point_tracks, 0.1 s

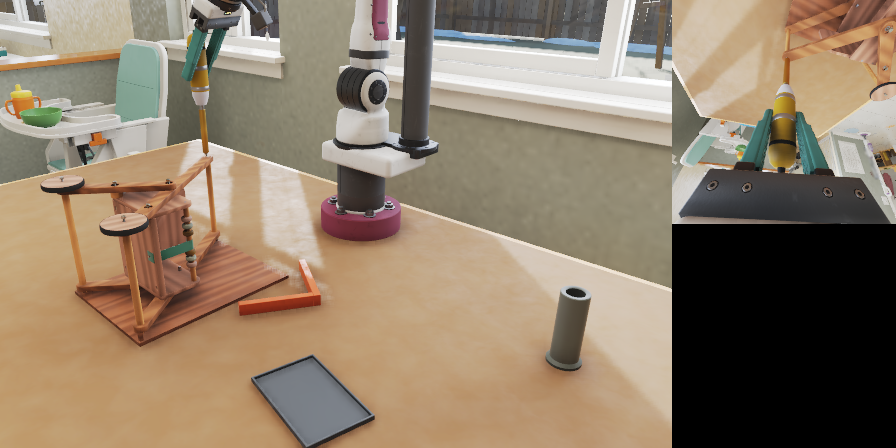R -246 -270 1030, -43 69 59, -52 34 -78, 32. Camera 1261, 0 -92 -40
0: (216.8, 9.1, 0.959)
1: (206.0, 68.3, 1.050)
2: (185.2, 72.4, 1.009)

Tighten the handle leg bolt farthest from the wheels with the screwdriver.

0: (217.0, 13.9, 0.964)
1: (200.5, 74.0, 1.042)
2: (192.1, 75.7, 1.025)
